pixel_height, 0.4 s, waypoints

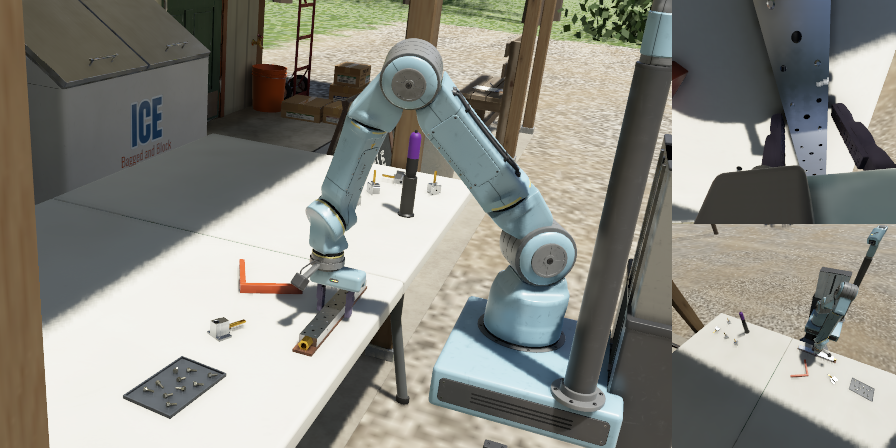R 34 697 1356, 0 100 0, 94 0 -35, 48. Base. Camera 720, 3 36 93, 100 -9 0

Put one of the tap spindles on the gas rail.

R322291052499501501500
